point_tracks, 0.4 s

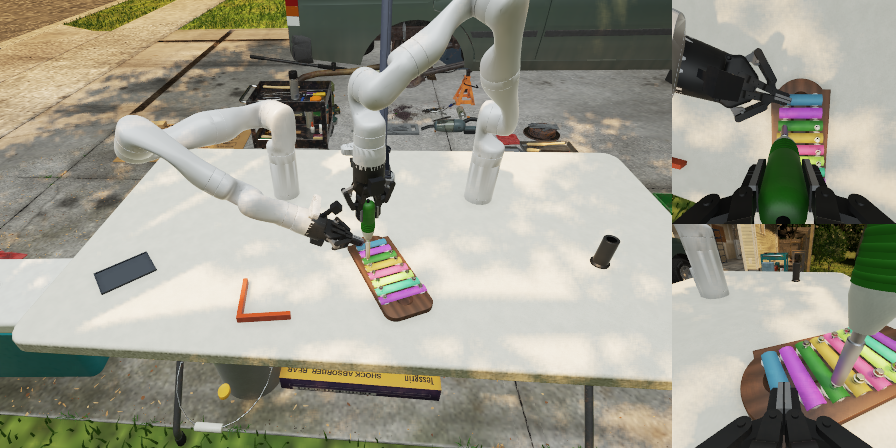R 55 46 1135, 90 34 26, -1 63 -78, 0. L 81 -33 997, 4 78 62, 94 -23 24, 36. Camera 790, -3 -78 -62
0: (315.7, 225.0, 1.104)
1: (354.1, 236.9, 1.142)
2: (354.3, 241.5, 1.127)
10: (367.9, 168.5, 0.923)
11: (377.3, 207.5, 1.004)
12: (356.8, 212.4, 0.990)

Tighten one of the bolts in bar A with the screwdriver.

0: (315.9, 226.4, 1.106)
1: (353.9, 238.6, 1.145)
2: (354.1, 243.2, 1.130)
10: (368.0, 170.5, 0.926)
11: (375.4, 209.5, 1.006)
12: (358.5, 213.5, 0.995)
